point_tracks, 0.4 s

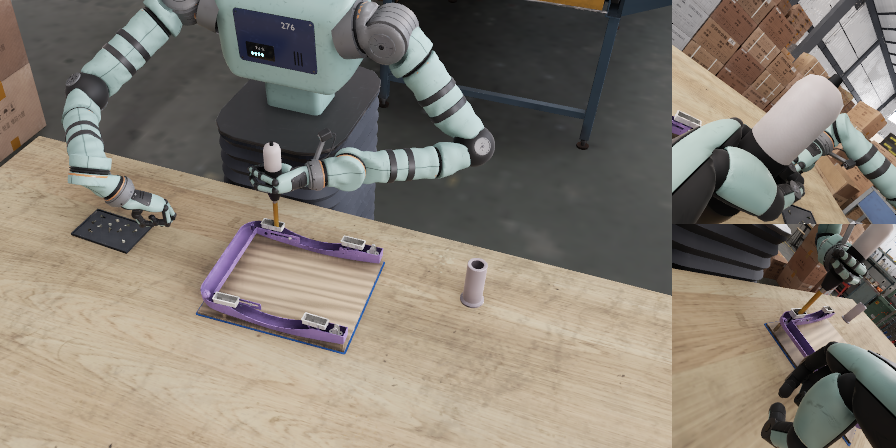R -373 7 1627, 1 69 72, 100 -3 2, 2, tips 15 29 91, 15 50 92, 5 36 62. L -173 -107 1603, -93 -25 27, 37 -63 69, 0, tips 13 -31 102, 17 -37 103, 4 -36 101. Base. Camera 1132, 1 -77 -64
0: (145.9, 184.6, 1.540)
1: (151.2, 226.6, 1.627)
2: (161.6, 226.2, 1.627)
3: (0.015, 0.029, 0.091)
4: (0.015, 0.050, 0.092)
5: (0.005, 0.036, 0.062)
10: (304.6, 184.8, 1.570)
11: (253.1, 168.0, 1.609)
12: (248.8, 173.7, 1.596)
13: (0.013, -0.031, 0.102)
14: (0.017, -0.037, 0.103)
15: (0.004, -0.036, 0.101)
base: (0.000, 0.000, 0.000)

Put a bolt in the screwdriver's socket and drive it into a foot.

0: (122.5, 191.5, 1.568)
1: (127.1, 234.1, 1.651)
2: (137.6, 232.9, 1.654)
10: (304.3, 187.1, 1.573)
11: (252.9, 169.5, 1.611)
12: (248.6, 175.2, 1.597)
13: (0.020, -0.047, 0.096)
14: (0.014, -0.014, 0.087)
15: (0.004, -0.035, 0.101)
